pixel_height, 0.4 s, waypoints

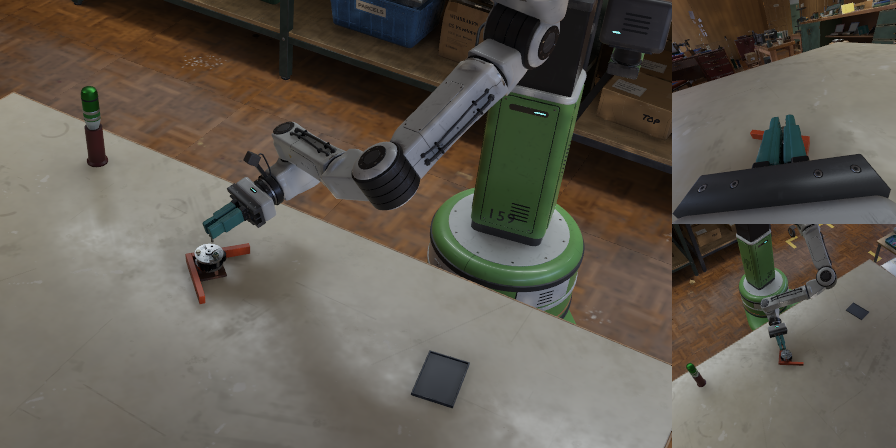R -183 1255 1526, -76 25 -60, -62 0 79, 8. Base. Camera 1349, 3 63 78, 100 -5 0

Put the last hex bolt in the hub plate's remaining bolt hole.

R211230084501500500492 B500500500
